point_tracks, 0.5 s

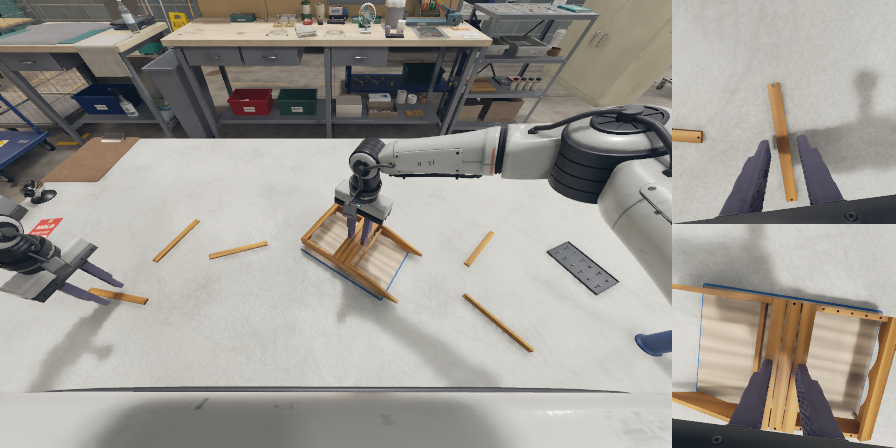R 61 34 629, -1 61 79, -82 -45 34, 30. L -578 174 570, 0 62 79, -18 77 -61, 34. Base. Head 0 52. Camera 594, 0 -62 -79
0: (360.8, 206.6, 0.535)
1: (364.4, 239.4, 0.621)
2: (349.2, 231.1, 0.638)
10: (62.8, 270.0, 0.476)
11: (99.2, 301.8, 0.554)
12: (116.2, 281.3, 0.587)
base: (0.000, 0.000, 0.000)
head: (0.002, 0.907)

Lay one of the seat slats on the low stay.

0: (360.8, 206.5, 0.535)
1: (363.3, 238.8, 0.622)
2: (350.3, 231.7, 0.637)
10: (67.3, 271.3, 0.478)
11: (102.8, 300.8, 0.559)
12: (117.1, 283.4, 0.587)
head: (0.003, 0.909)
